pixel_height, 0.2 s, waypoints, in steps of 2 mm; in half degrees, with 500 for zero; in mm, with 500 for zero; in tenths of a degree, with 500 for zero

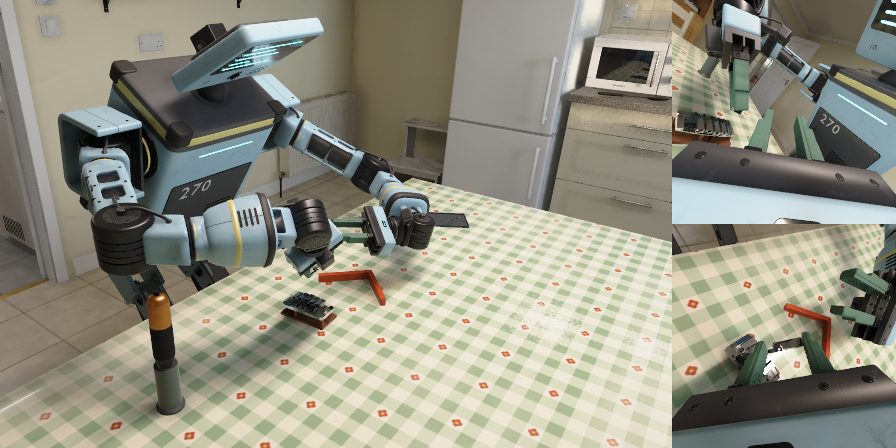R -24 557 1018, 6 75 66, 75 -47 46, 49. L 19 515 1102, -92 -15 -36, -25 -46 85, 30. Base. Camera 1429, 1 41 91, 100 -3 0

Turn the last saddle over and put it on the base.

R318268433488488508494 L337229457500500500500 B500500500
